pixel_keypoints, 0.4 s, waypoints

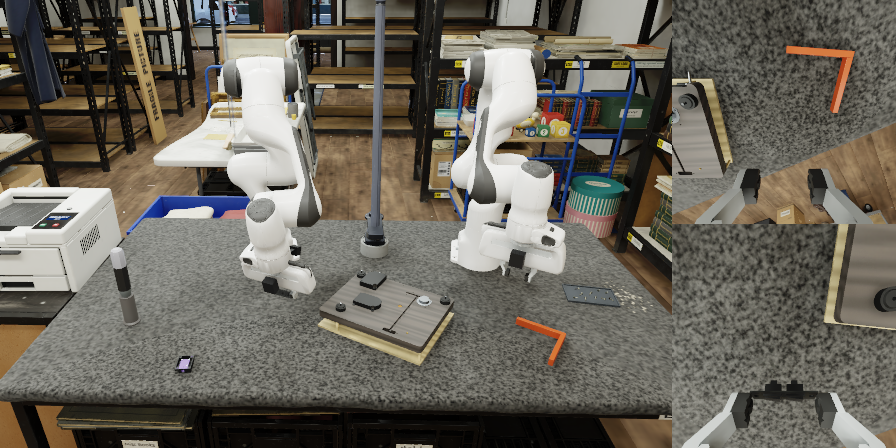R -142 179 1332, 11 76 64, 90 19 -39, 52. L 457 126 1254, 0 90 43, 85 23 -47, 39. Camera 879, 0 -90 -44

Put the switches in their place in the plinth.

R452550499445598489467601504 L687509500
